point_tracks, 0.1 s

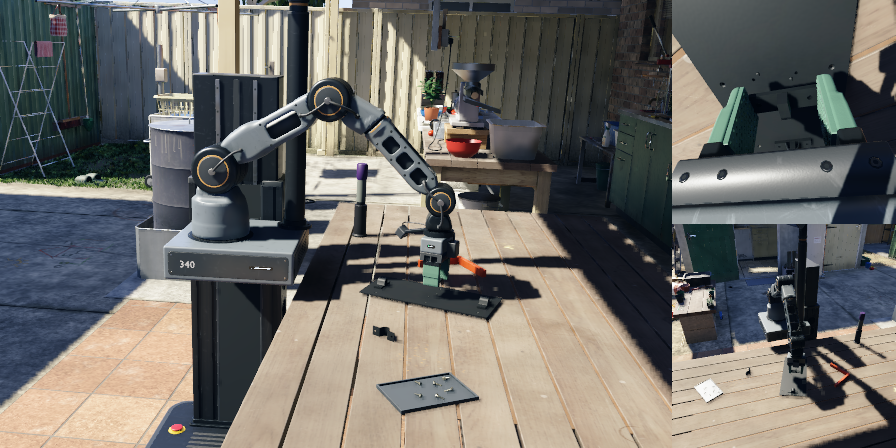R 237 125 1631, -2 97 24, 46 -21 87, 54. Base. Camera 571, 3 -97 -25
0: (437.9, 226.9, 1.602)
1: (429.8, 280.3, 1.600)
2: (440.1, 271.8, 1.663)
base: (0.000, 0.000, 0.000)

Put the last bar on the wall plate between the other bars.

0: (437.3, 229.2, 1.604)
1: (429.9, 281.9, 1.605)
2: (438.9, 274.4, 1.661)
